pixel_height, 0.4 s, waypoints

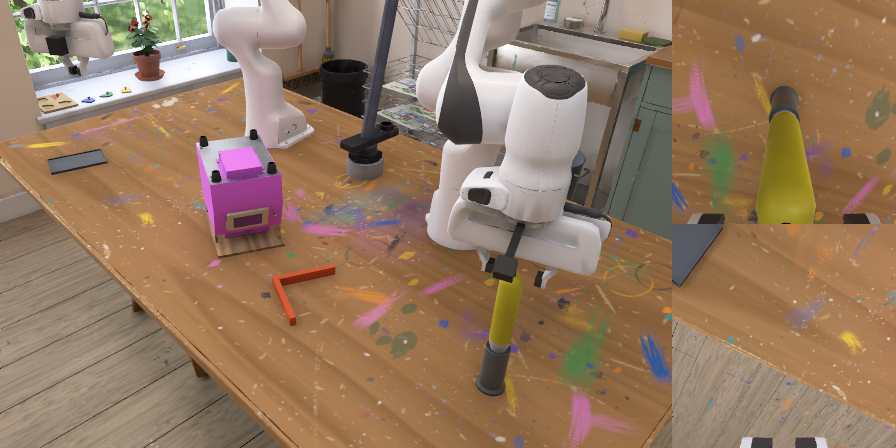R -584 407 1285, 0 100 -1, 96 -1 -29, 12. L 256 499 658, 0 100 0, -88 0 47, 60. Camera 735, 0 54 84, 100 0 0

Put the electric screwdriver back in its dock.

R076068328 L521237292500500500500
